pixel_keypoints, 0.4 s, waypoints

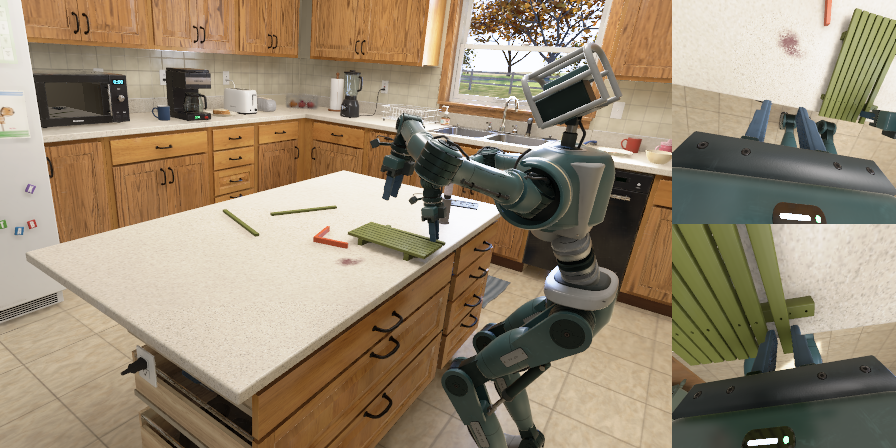R 356 49 1643, 10 97 24, 53 -26 81, 21. L 161 -88 1342, -20 88 43, 61 -24 76, 36. Base. Camera 630, 6 -94 -34

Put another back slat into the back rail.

R598441484597493481602487488 L564397500 B500500500
